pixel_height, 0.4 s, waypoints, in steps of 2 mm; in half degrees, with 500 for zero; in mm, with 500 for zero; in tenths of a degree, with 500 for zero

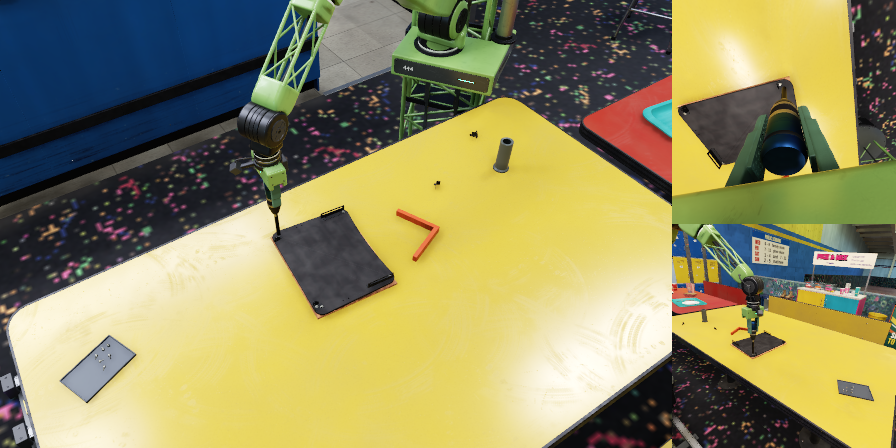R -193 1055 1062, -1 100 -1, -46 0 89, 36. Base. Camera 1971, -2 73 68, 100 3 0

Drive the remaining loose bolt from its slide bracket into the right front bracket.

R273199459500500500464
